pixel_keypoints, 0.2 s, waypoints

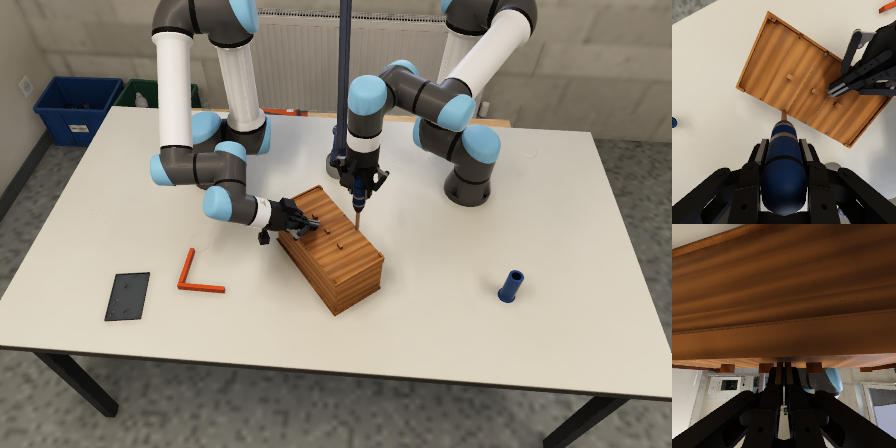R -69 1 1314, 74 17 65, -35 -73 59, 2. L 59 -87 1208, -2 64 77, -89 -36 28, 34. Camera 1197, 0 -63 -78

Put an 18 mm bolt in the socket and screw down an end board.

R437487501474502503473498500 L524380481513431481530440483
